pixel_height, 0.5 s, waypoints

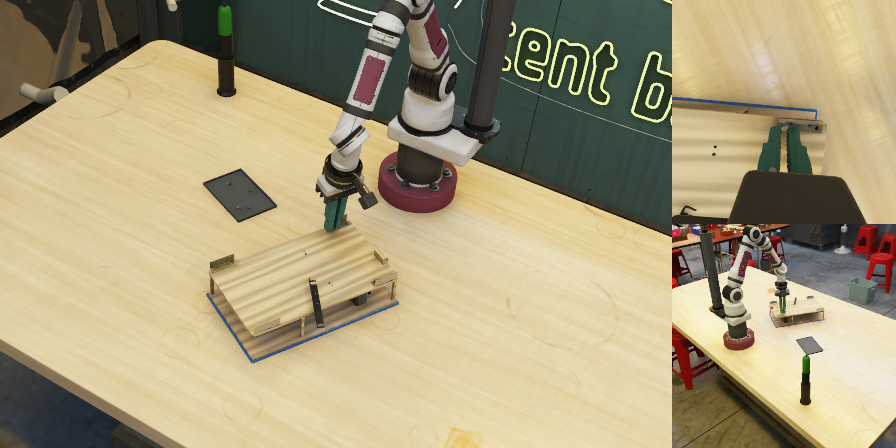R 59 1210 1372, -7 98 16, 86 -2 51, 6. Camera 1301, 4 66 75, 100 -5 0

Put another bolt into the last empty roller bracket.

R331224087499498499494
